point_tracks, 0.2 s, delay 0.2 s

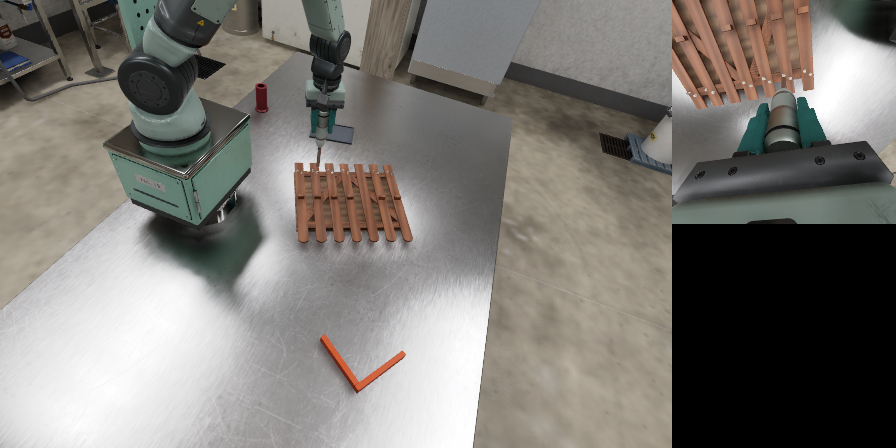R -38 -262 1001, -12 64 76, -99 1 -16, 33. Camera 773, 12 -65 -75
0: (325.1, 84.9, 0.910)
1: (330.6, 126.3, 1.005)
2: (311.0, 125.6, 0.997)

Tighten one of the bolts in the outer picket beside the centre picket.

0: (324.2, 92.6, 0.924)
1: (327.9, 132.7, 1.019)
2: (312.2, 132.2, 1.012)
